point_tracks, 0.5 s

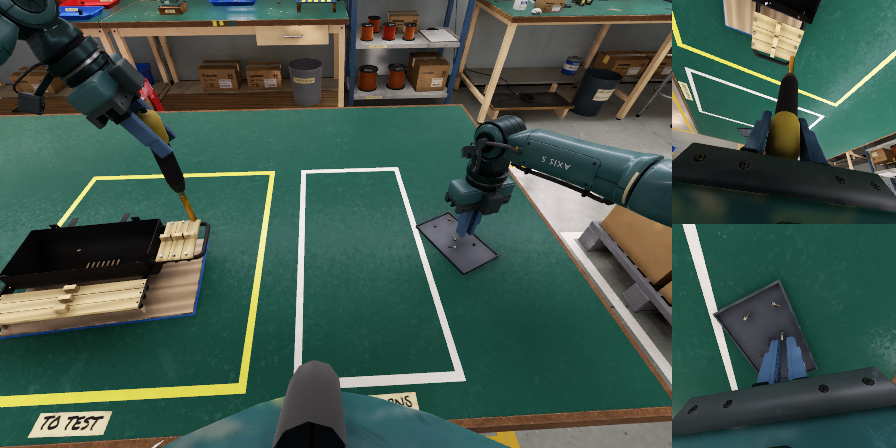R 269 10 675, 1 73 68, 96 -20 21, 10. L -274 -132 516, 43 57 71, -22 -69 69, 35. Base. Camera 515, 0 -71 -71
0: (482.3, 180.5, 0.593)
1: (458.5, 229.4, 0.672)
2: (471.0, 226.5, 0.678)
10: (90.3, 72.6, 0.431)
11: (165.1, 131.4, 0.535)
12: (160.1, 149.4, 0.497)
base: (0.000, 0.000, 0.000)

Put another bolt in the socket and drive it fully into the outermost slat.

0: (482.1, 180.5, 0.593)
1: (458.3, 229.4, 0.672)
2: (470.9, 226.5, 0.678)
10: (93.3, 76.2, 0.435)
11: (165.2, 139.6, 0.527)
12: (163.5, 146.1, 0.513)
